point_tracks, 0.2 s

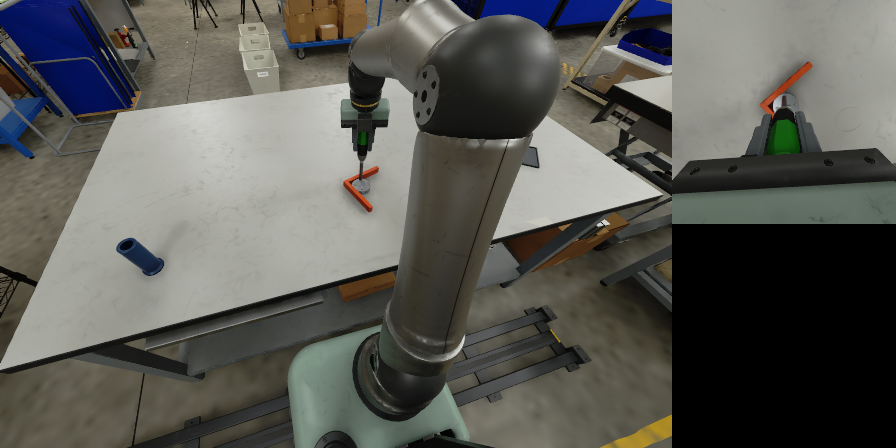R 72 -211 670, 4 53 85, 100 1 -6, 27. Base. Camera 550, 0 -60 -80
0: (364.0, 102.9, 0.568)
1: (352.7, 144.8, 0.671)
2: (370.4, 144.6, 0.669)
base: (0.000, 0.000, 0.000)

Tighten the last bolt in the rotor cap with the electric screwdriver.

0: (364.0, 104.0, 0.570)
1: (357.3, 145.4, 0.673)
2: (364.7, 145.4, 0.672)
